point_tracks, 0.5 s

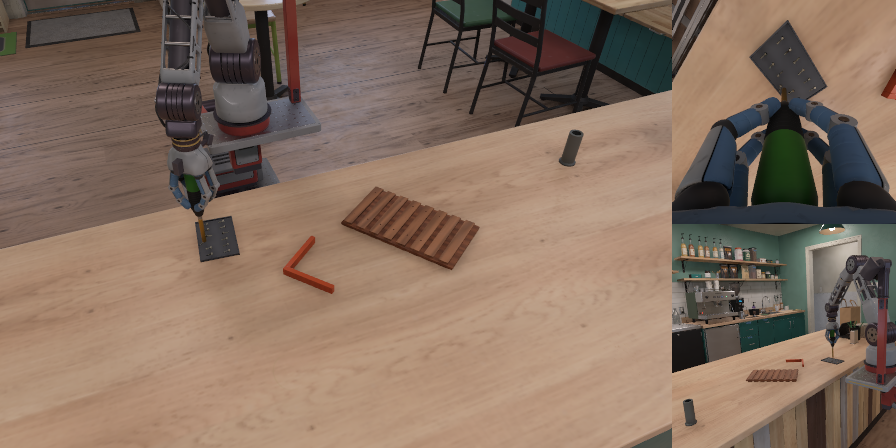R -325 -55 1254, -3 77 63, 94 24 -25, 8, tips 20 -11 145, 18 13 146, -18 13 145, -18 -12 146. Base. Camera 928, 0 -75 -66
0: (188.0, 155.6, 1.178)
1: (190.2, 198.1, 1.258)
2: (200.8, 200.8, 1.251)
3: (0.020, -0.011, 0.145)
4: (0.018, 0.013, 0.146)
5: (-0.018, 0.013, 0.145)
6: (-0.018, -0.012, 0.146)
base: (0.000, 0.000, 0.000)

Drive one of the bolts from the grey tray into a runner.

0: (184.9, 155.7, 1.176)
1: (190.3, 198.5, 1.256)
2: (197.7, 200.4, 1.250)
3: (0.019, 0.003, 0.139)
4: (0.018, -0.010, 0.135)
5: (-0.018, -0.006, 0.136)
6: (-0.018, 0.010, 0.135)
